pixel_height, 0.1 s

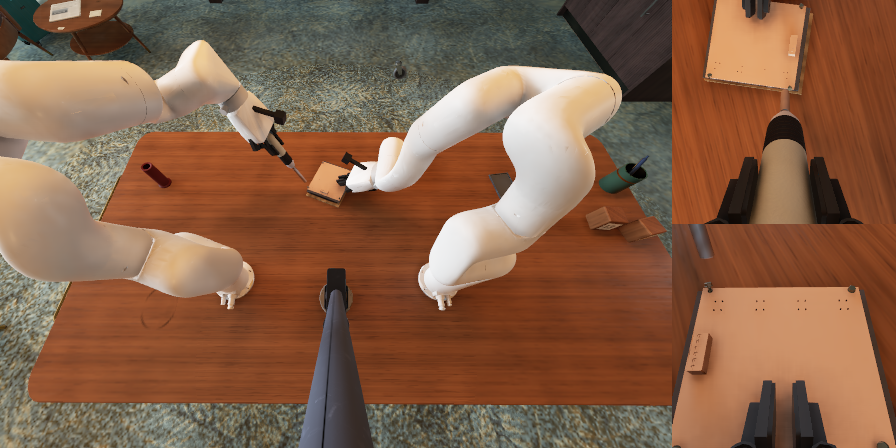R 30 729 513, -71 63 31, 40 0 92, 10. L -190 556 523, 41 91 -7, -25 4 -97, 31. Camera 786, 0 91 42, 100 0 0

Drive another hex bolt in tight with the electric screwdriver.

R343181051499500499500 L273148215499500499469
